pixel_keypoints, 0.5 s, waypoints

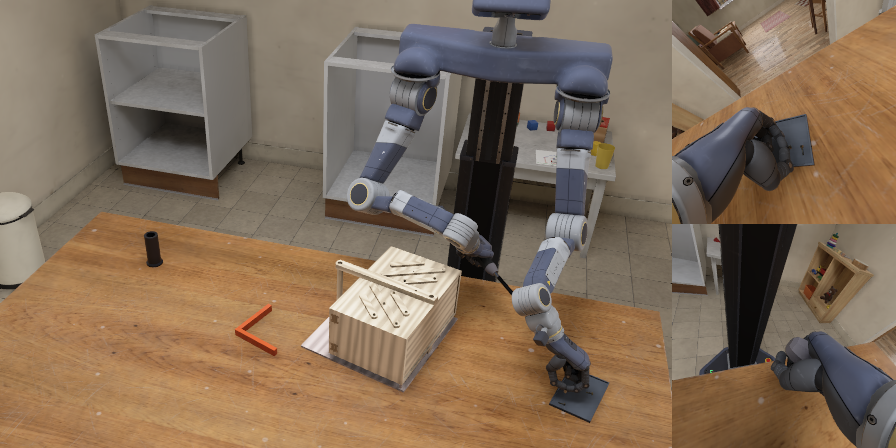R 357 108 1975, -16 67 73, 81 -33 48, 0, tips 35 64 103, 20 38 67, 6 37 67, -9 33 63, -22 31 61. L 532 387 1659, -7 93 37, -96 -16 22, 0, tips 18 -38 106, 20 -51 108, 6 -45 64, -10 -42 57, -21 -41 52. Base. Camera 1230, 2 -85 -53

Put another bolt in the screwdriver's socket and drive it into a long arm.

R640513500625559500630555500t499500500i500507492m500507492r499510490l499510487 L746662485725722493731729488t500497499i500503498m500500500r500500500l500500500 B500500500
